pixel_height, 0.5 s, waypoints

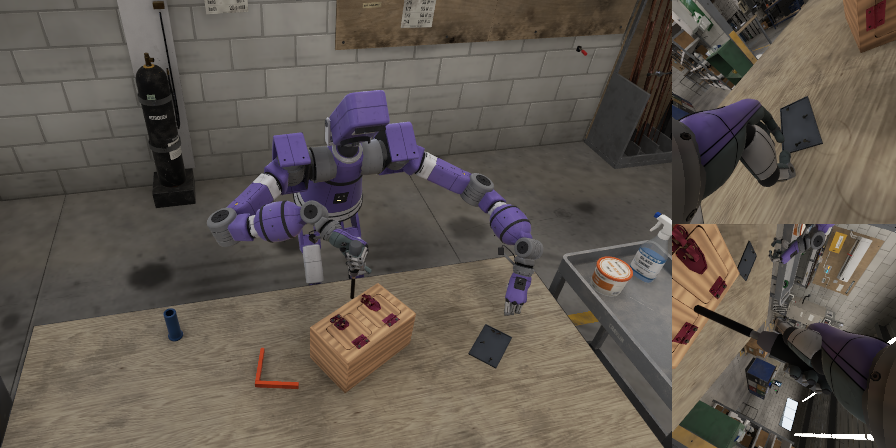R 90 1008 976, 10 32 -94, 99 7 13, 0, tips 65 96 78, 21 30 73, 6 27 62, -12 24 57. L 613 1302 1123, 0 100 0, 33 -1 94, 7, tips 17 -31 107, 18 -62 108, 6 -43 74, -10 -40 66. Base. Camera 1386, 2 64 77, 100 -3 0

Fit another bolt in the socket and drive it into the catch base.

R356276379500500500500t500499502i500499495m499502498r500502496 L506309084500500500501t500500500i500500500m500500500r500500500 B498518482
